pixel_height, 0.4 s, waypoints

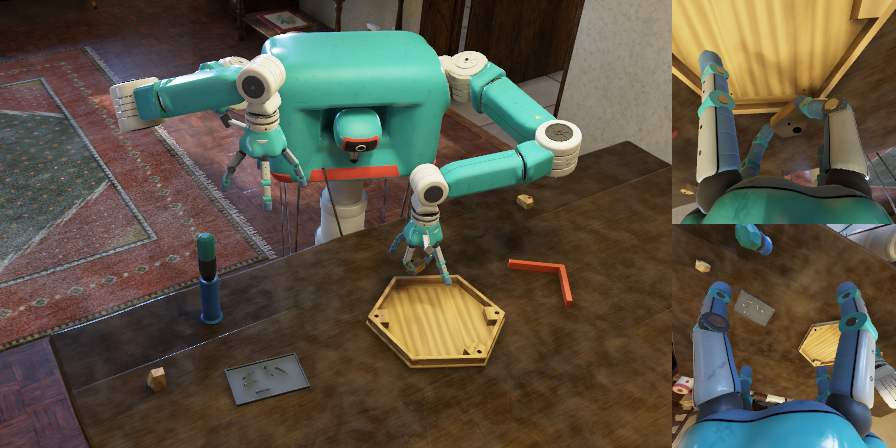R -107 747 1164, 0 100 0, 99 0 16, 126, tips 0 -73 123, 72 0 123, 0 72 123, -72 0 123. L 225 1022 1279, 1 100 0, -70 1 -72, 34, tips 0 23 123, 81 0 120, 0 -24 123, -75 0 122. Base. Camera 1104, 2 58 81, 100 -4 0

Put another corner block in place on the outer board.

R263183358t500500500m500500500r500500500 L407278052500522500486t500483492i504500497m500524488r500500500 B500500500
